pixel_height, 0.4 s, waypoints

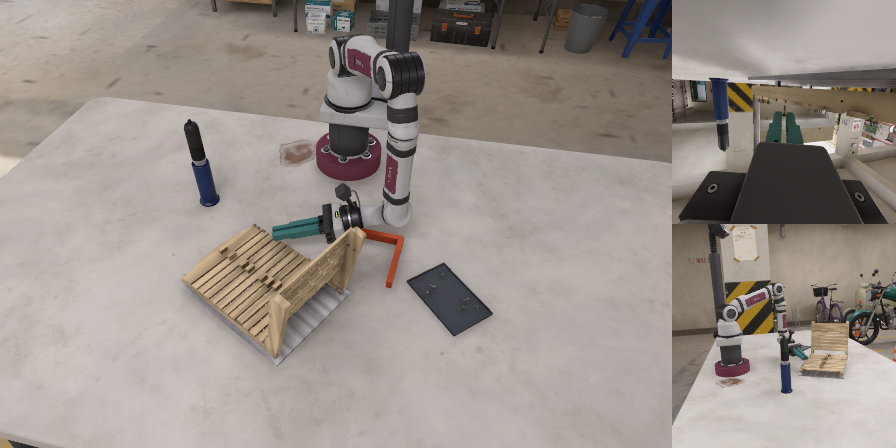R -124 704 686, -98 19 -7, 6 -4 -100, 6. Camera 765, 0 70 71, 100 1 0

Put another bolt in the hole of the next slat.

R278233057500500500498
